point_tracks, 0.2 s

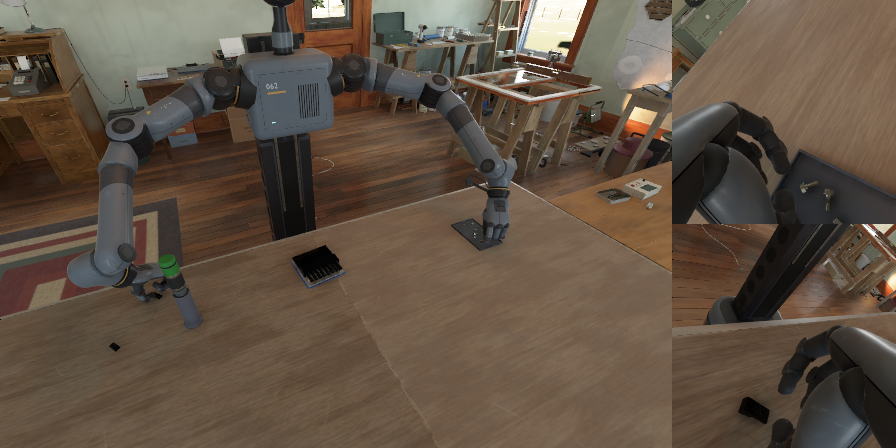R -493 192 918, 1 80 60, 51 -52 68, 11, tips 17 27 108, 26 66 109, 6 44 75, -13 41 66. L 495 47 1084, 1 80 60, 12 -60 79, 5, tips 17 -31 108, 25 -61 109, 6 -44 75, -13 -40 67. Base. Camera 722, -2 -80 -60
0: (142.9, 260.4, 0.845)
1: (153.7, 295.5, 0.907)
2: (163.4, 288.2, 0.928)
3: (0.017, 0.027, 0.108)
4: (0.026, 0.066, 0.109)
5: (0.006, 0.044, 0.075)
6: (-0.013, 0.041, 0.066)
10: (495.4, 207.0, 1.012)
11: (484.2, 234.8, 1.093)
12: (486.0, 239.5, 1.074)
13: (0.017, -0.031, 0.108)
14: (0.025, -0.061, 0.109)
15: (0.006, -0.044, 0.075)
16: (-0.013, -0.040, 0.067)
base: (0.000, 0.000, 0.000)

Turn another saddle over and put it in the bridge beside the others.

0: (142.2, 260.4, 0.847)
1: (153.0, 295.5, 0.909)
2: (162.8, 288.1, 0.930)
4: (0.025, 0.066, 0.109)
6: (-0.013, 0.041, 0.067)
10: (495.5, 207.0, 1.011)
11: (484.2, 234.8, 1.093)
12: (486.0, 239.5, 1.074)
13: (0.017, -0.032, 0.108)
